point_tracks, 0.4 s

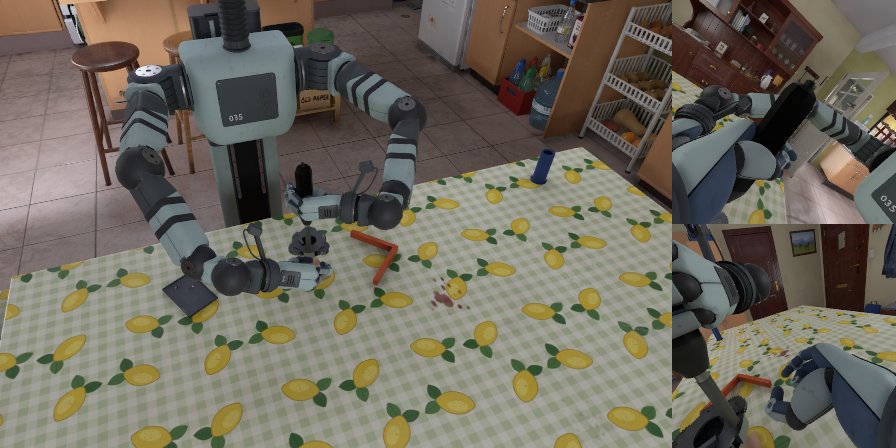R -39 80 1007, 37 -19 91, 91 29 -31, 8, tips 14 25 90, 15 54 91, 5 37 62, -8 34 55. L -90 -77 988, -65 -50 58, 76 -45 47, 0, tips 12 -49 97, 18 -43 103, 3 -42 103, -11 -40 102. Base. Camera 882, 1 -74 -68
0: (291.1, 277.8, 0.897)
1: (310.9, 258.7, 1.011)
2: (322.7, 262.9, 1.002)
3: (0.014, 0.025, 0.090)
4: (0.015, 0.054, 0.091)
5: (0.005, 0.037, 0.062)
6: (-0.008, 0.034, 0.055)
10: (328.3, 214.2, 0.918)
11: (295.4, 184.1, 0.992)
12: (287.6, 188.1, 0.983)
13: (0.012, -0.049, 0.097)
14: (0.018, -0.043, 0.103)
15: (0.003, -0.042, 0.103)
16: (-0.011, -0.040, 0.102)
base: (0.000, 0.000, 0.000)

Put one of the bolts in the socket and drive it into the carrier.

0: (291.3, 278.0, 0.897)
1: (311.0, 258.9, 1.011)
2: (322.7, 263.0, 1.002)
3: (0.014, 0.024, 0.090)
4: (0.015, 0.053, 0.092)
5: (0.005, 0.037, 0.061)
10: (328.7, 216.5, 0.921)
11: (295.8, 186.0, 0.995)
12: (288.1, 190.0, 0.986)
13: (0.026, -0.066, 0.085)
14: (0.017, -0.026, 0.095)
15: (0.004, -0.038, 0.100)
16: (-0.011, -0.042, 0.102)
